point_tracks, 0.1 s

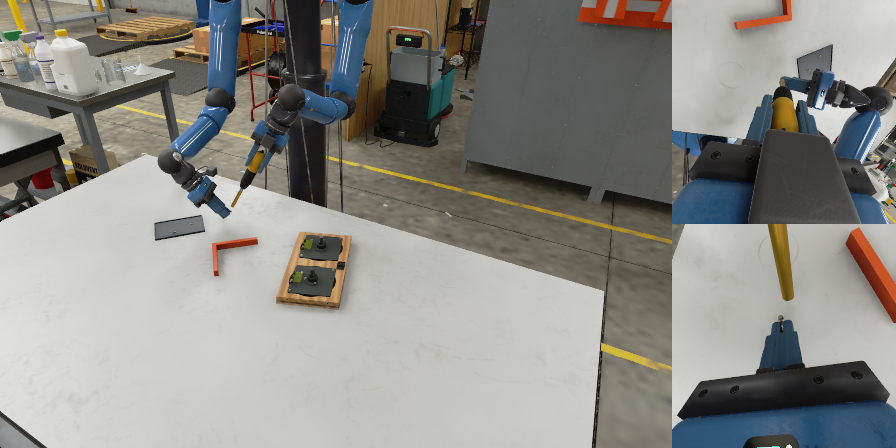R -354 -35 1419, 61 67 42, -4 56 -83, 2. L -235 -172 1298, -52 76 39, -86 -47 -21, 31. Base. Camera 791, 1 -83 -55
0: (195.8, 185.1, 1.368)
1: (224.6, 210.0, 1.428)
2: (222.9, 213.7, 1.410)
10: (273.2, 129.2, 1.251)
11: (246.3, 159.6, 1.293)
12: (261.8, 168.3, 1.304)
base: (0.000, 0.000, 0.000)

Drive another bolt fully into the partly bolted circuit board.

0: (193.3, 186.1, 1.376)
1: (224.0, 209.9, 1.427)
2: (222.2, 213.2, 1.410)
10: (272.2, 131.5, 1.257)
11: (250.0, 164.2, 1.302)
12: (256.1, 167.7, 1.306)
